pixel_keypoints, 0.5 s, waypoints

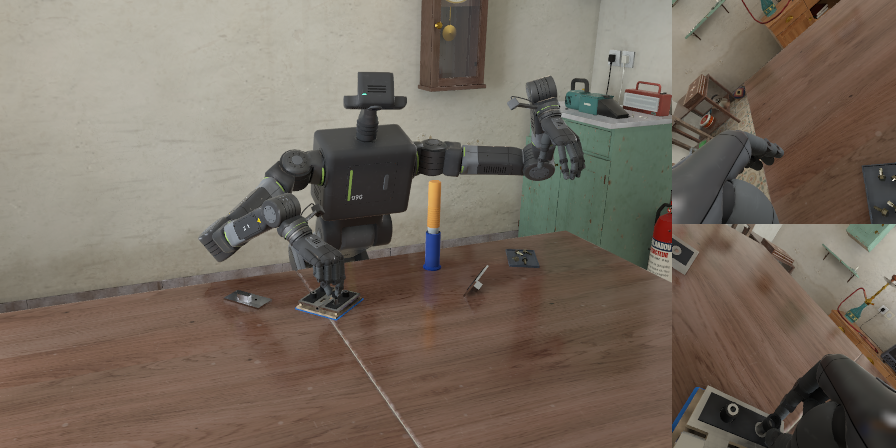R -5 152 1443, 18 96 20, 74 0 -67, 4, tips 16 32 124, 16 57 125, 7 45 63, -10 43 56, -22 42 51. L 583 -145 1689, 2 94 33, -33 -31 89, 96, tips 15 12 123, 21 -106 124, 4 -106 125, -13 -107 122, -28 -104 102. Base. Camera 671, -2 -94 -33

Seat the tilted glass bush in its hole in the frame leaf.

R487526500494601499499602502t501506498i501493498m500500501r500500501l501499501 L720351500 B500500500
